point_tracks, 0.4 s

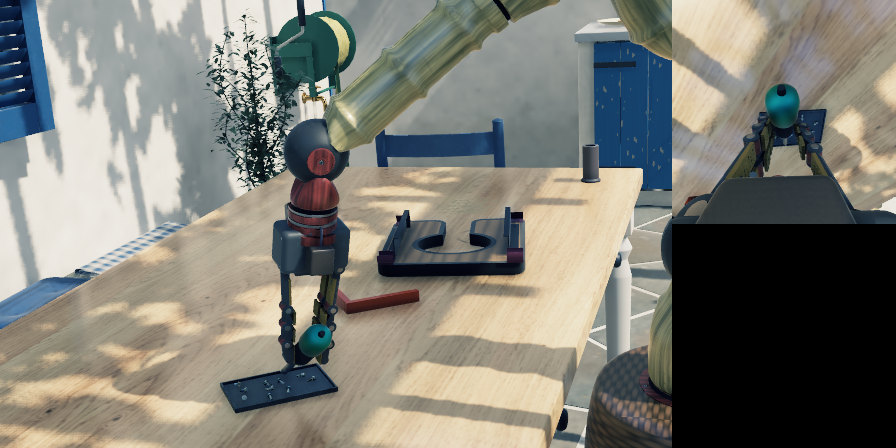R -43 164 1347, -7 92 39, -94 8 -34, 30. Base. Camera 591, -8 -96 -26
0: (308.5, 264.3, 1.300)
1: (320.9, 342.1, 1.355)
2: (285.8, 346.6, 1.338)
base: (0.000, 0.000, 0.000)

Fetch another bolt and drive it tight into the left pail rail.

0: (303.4, 256.5, 1.286)
1: (305.2, 336.3, 1.337)
2: (291.0, 338.1, 1.330)
